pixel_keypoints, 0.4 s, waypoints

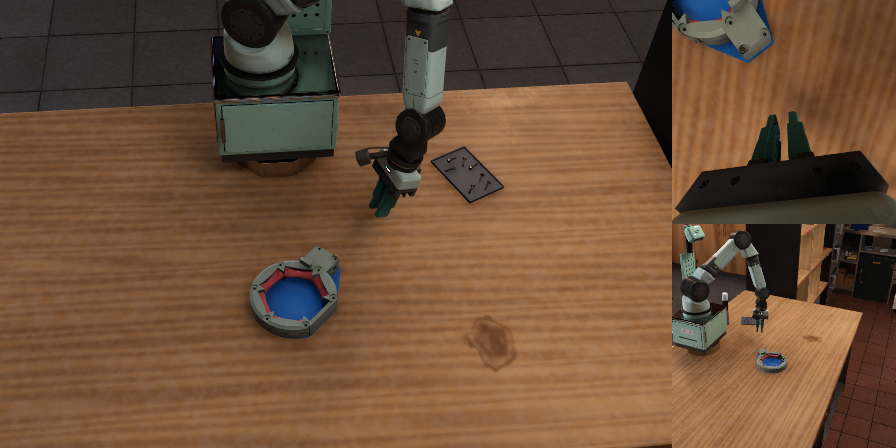R 89 -34 1826, -31 69 65, -44 -71 55, 15. Camera 1429, 4 -66 -75

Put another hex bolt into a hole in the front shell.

R575370525580432536571415535
